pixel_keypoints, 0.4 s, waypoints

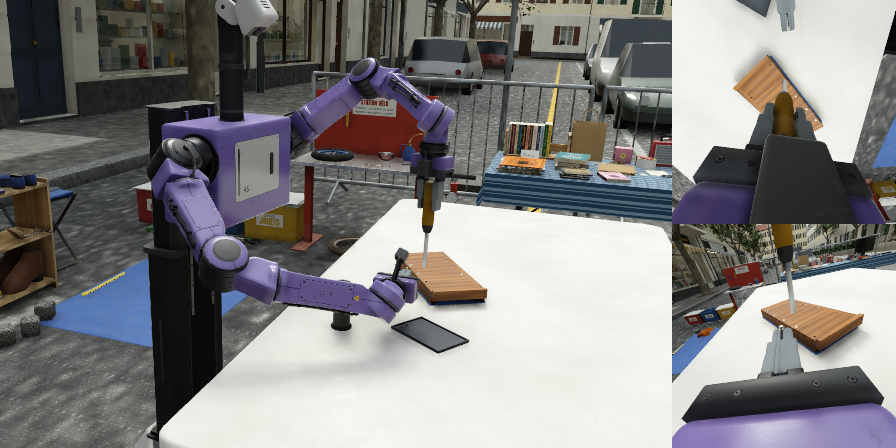R 166 125 1545, 33 -18 92, 94 12 -32, 2. L 229 -49 1598, -3 96 28, -79 -20 58, 30. Base. Camera 1392, 3 -96 -28

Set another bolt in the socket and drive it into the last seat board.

R556597500566577499572578501 L585369452579444448585447458
